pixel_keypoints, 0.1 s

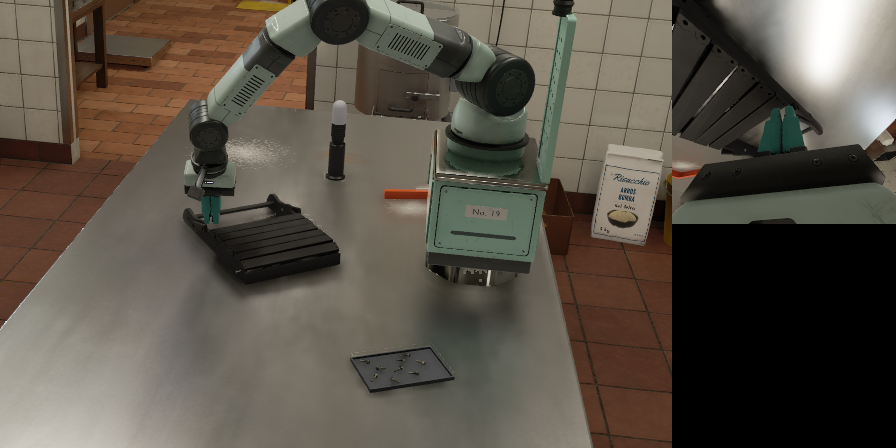R -248 -18 1887, -6 73 68, -100 -5 -3, 6. Camera 874, 6 -90 -42

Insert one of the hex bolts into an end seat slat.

R374422499381491499371490499
